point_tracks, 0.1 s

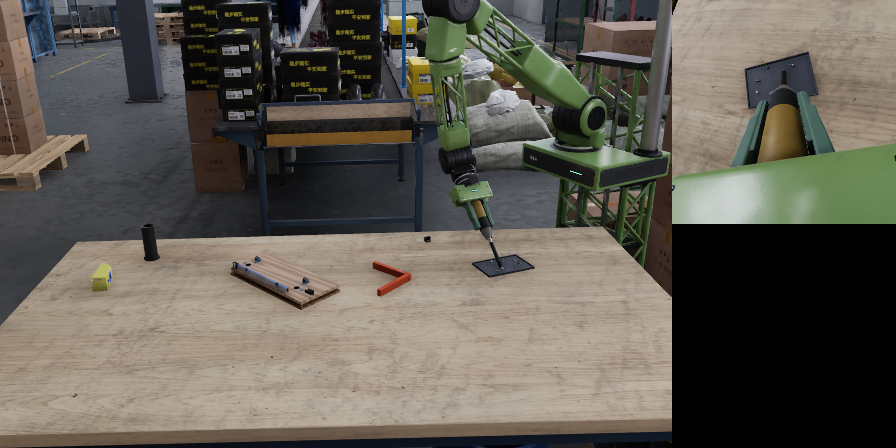R 434 12 1987, 28 88 -38, -93 16 -32, 34. Base. Camera 845, -3 -93 -37
0: (469.4, 191.3, 2.032)
1: (491.9, 225.5, 1.995)
2: (475.9, 228.5, 1.978)
base: (0.000, 0.000, 0.000)

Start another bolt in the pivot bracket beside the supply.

0: (471.1, 192.0, 2.024)
1: (492.1, 226.8, 1.986)
2: (478.9, 229.2, 1.972)
